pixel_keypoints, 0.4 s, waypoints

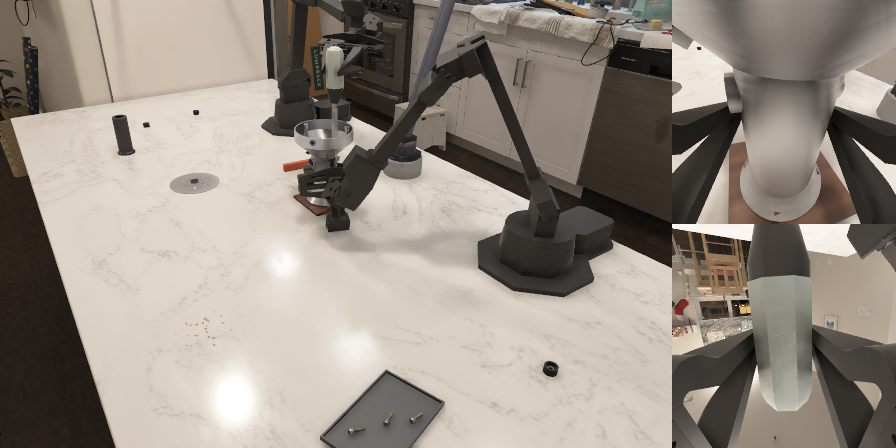R -7 -318 1076, -47 62 -63, 88 24 -41, 34. L -27 -125 1191, -24 -36 90, 97 -11 21, 61. Camera 565, 0 -87 -49

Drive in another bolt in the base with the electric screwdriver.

R521236502486271502506274505 L500440500503414499472419501
